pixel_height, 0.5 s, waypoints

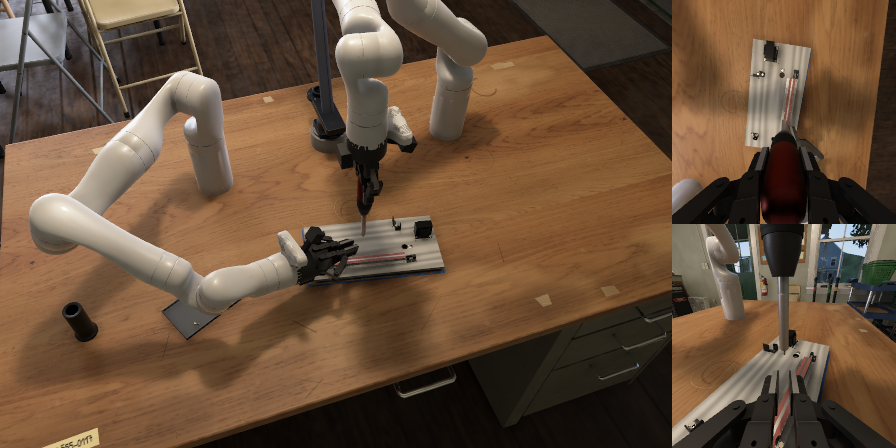R 20 1020 768, 82 23 53, 54 1 -84, 11. L 58 851 792, 2 100 1, 26 0 -97, 32. Camera 1109, 0 77 63, 100 0 0

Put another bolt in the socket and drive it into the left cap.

R327256090518508524500 L348191258500537500468
